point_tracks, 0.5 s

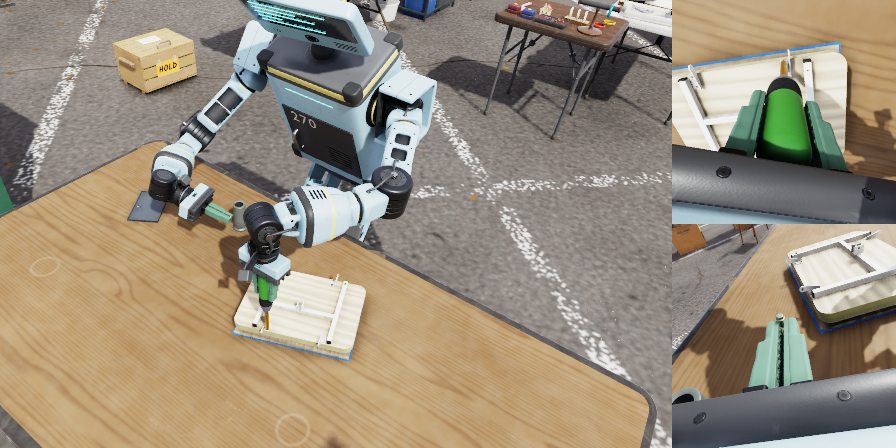R -308 -18 1464, 89 44 -5, -34 60 -73, 3. L -163 157 1201, -6 75 65, -82 -41 40, 33. Base. Camera 1094, 7 -75 -65
0: (188.6, 197.7, 1.470)
1: (228.0, 214.1, 1.472)
2: (224.0, 218.9, 1.456)
10: (263.2, 253.5, 1.122)
11: (256.1, 285.3, 1.211)
12: (273.5, 295.8, 1.190)
base: (0.000, 0.000, 0.000)

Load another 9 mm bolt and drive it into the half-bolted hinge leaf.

0: (188.6, 197.8, 1.469)
1: (228.2, 213.9, 1.473)
2: (223.7, 219.3, 1.454)
10: (261.7, 246.6, 1.119)
11: (256.1, 279.9, 1.206)
12: (270.3, 288.4, 1.189)
